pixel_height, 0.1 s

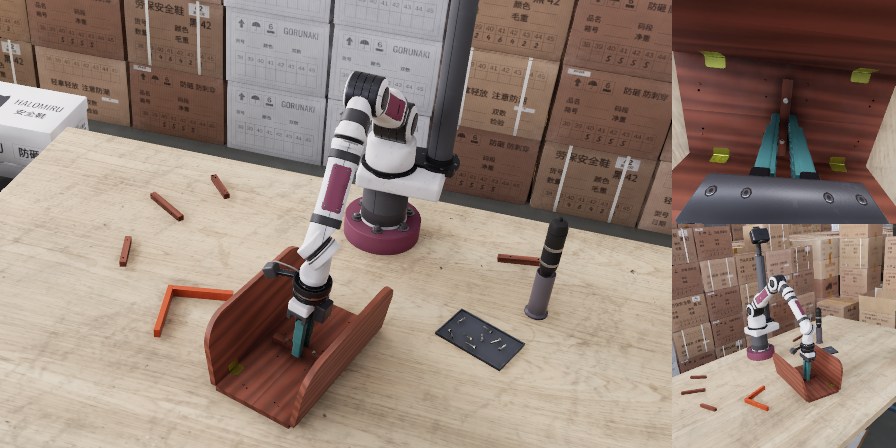R 15 1166 1202, -8 100 5, 52 0 86, 12. Camera 1195, 4 59 81, 100 -7 0

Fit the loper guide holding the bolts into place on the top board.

R300346030500500500488
